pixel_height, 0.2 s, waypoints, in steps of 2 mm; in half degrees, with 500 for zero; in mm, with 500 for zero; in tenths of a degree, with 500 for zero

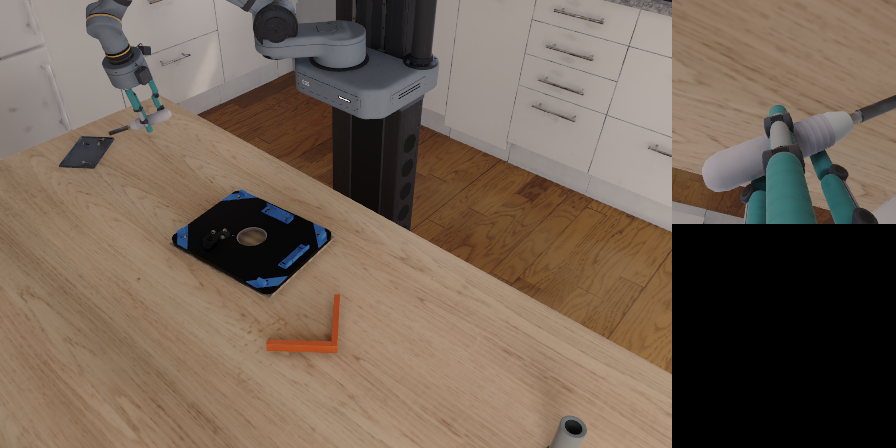R -502 809 1417, 13 98 17, -90 19 -40, 45. Base. Camera 1651, 0 64 77, 100 0 0

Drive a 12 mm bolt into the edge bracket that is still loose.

R149122414502500503486 B500500500
